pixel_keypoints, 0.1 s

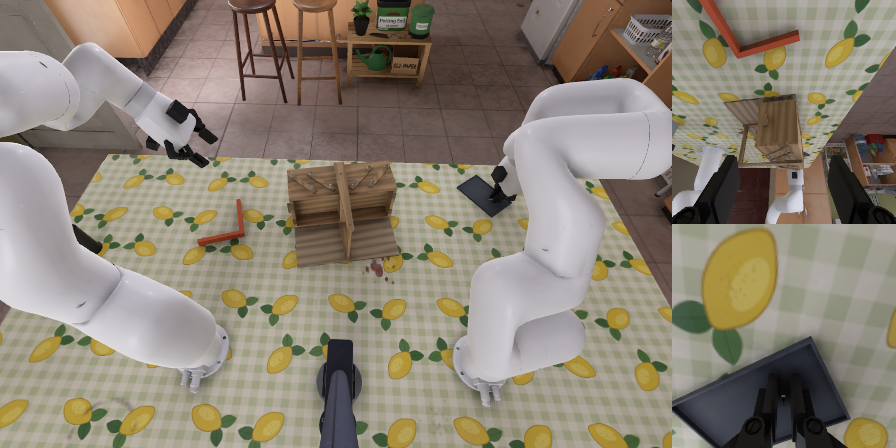R 513 -92 983, 0 55 83, 13 83 -55, 11. L -326 -186 772, 57 47 67, 4 -83 55, 75. Camera 796, 0 -55 -83

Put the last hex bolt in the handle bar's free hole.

R680415502659449502663461502 L323336500
